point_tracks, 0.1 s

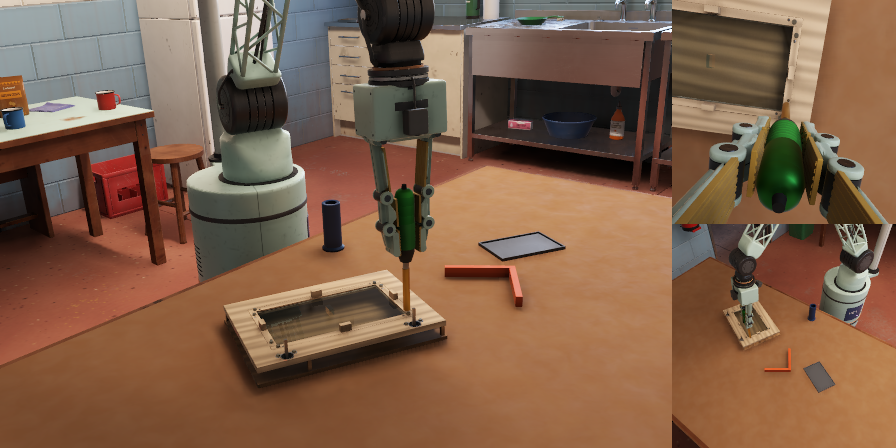R 109 20 1102, 7 96 28, 93 -16 32, 31. Base. Camera 574, -5 -94 -35
0: (401.2, 161.1, 1.068)
1: (389.8, 238.8, 1.093)
2: (419.0, 233.3, 1.110)
base: (0.000, 0.000, 0.000)

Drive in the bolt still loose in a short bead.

0: (401.3, 159.7, 1.067)
1: (392.8, 236.9, 1.095)
2: (415.7, 232.7, 1.107)
